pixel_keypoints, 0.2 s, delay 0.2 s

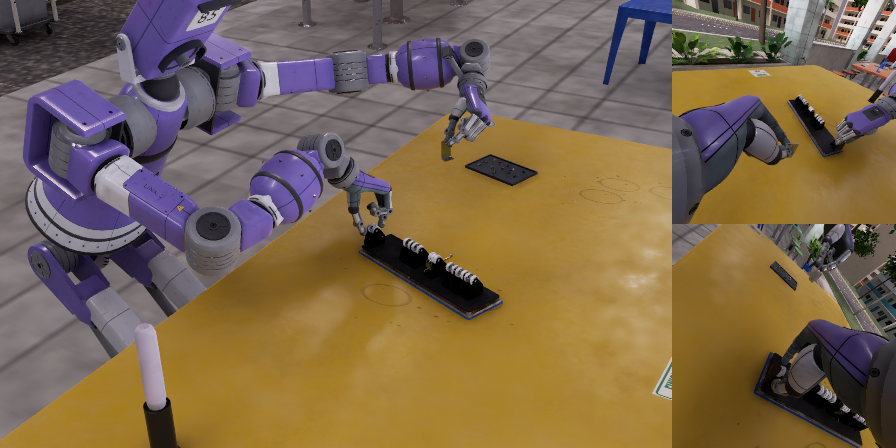R 74 2 1766, 13 91 40, 82 -33 47, 17, tips 15 24 124, 15 69 125, 6 44 74, -10 40 66. L 247 -179 1869, -58 82 1, -53 -39 75, 0, tips 16 -41 123, 17 -53 124, 7 -45 62, -11 -43 56. Base. Camera 905, -3 -88 -48

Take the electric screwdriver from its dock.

R527410497529496498540490496t499500500i500500500m500500500r500500500 L644301498t501493498i501508497m500501501r500500500
